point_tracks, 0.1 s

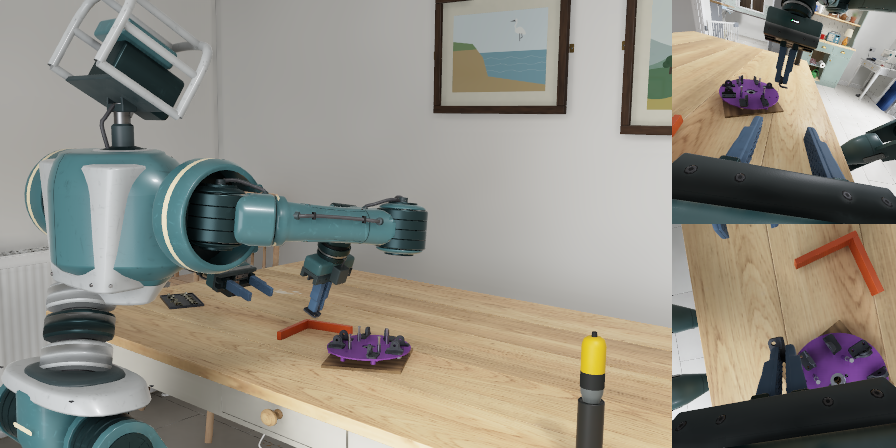R -42 173 1712, -27 88 39, 66 -13 74, 6. L -178 157 1817, 70 35 -62, -68 10 -72, 54. Base. Camera 543, 0 -99 -14
0: (330.2, 255.2, 1.665)
1: (311.1, 304.8, 1.702)
2: (319.5, 302.3, 1.722)
10: (224.0, 271.3, 1.891)
11: (244.1, 294.5, 1.790)
12: (268.7, 289.2, 1.844)
base: (0.000, 0.000, 0.000)

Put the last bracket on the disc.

0: (333.7, 254.9, 1.662)
1: (318.2, 306.1, 1.698)
2: (326.0, 305.2, 1.709)
10: (224.0, 271.5, 1.891)
11: (244.2, 294.7, 1.790)
12: (268.7, 289.4, 1.843)
